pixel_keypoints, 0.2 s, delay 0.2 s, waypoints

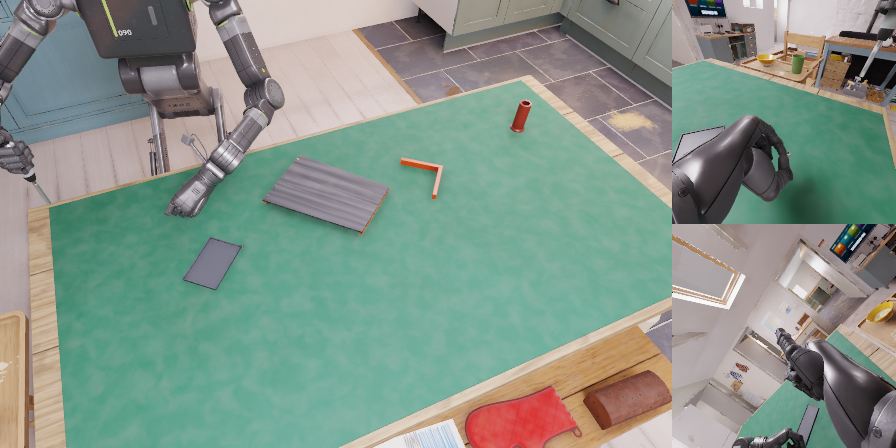R -692 -180 1135, 99 -6 -8, -2 69 -72, 0, tips 65 95 80, 22 40 71, 5 38 71, -12 35 68, -28 43 72. L -446 -45 1344, -59 32 74, 37 -71 60, 0, tips 18 -41 105, 19 -53 107, 6 -45 62, -10 -43 56, -22 -42 51. Base. Camera 1826, 1 -65 -76

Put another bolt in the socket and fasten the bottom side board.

R181380514228364512225371512t500500500i500503497m500503495r500502495l500500498 L377437520354452510350460510t502487492i503512492m500500501r500501500l500500500 B500500500
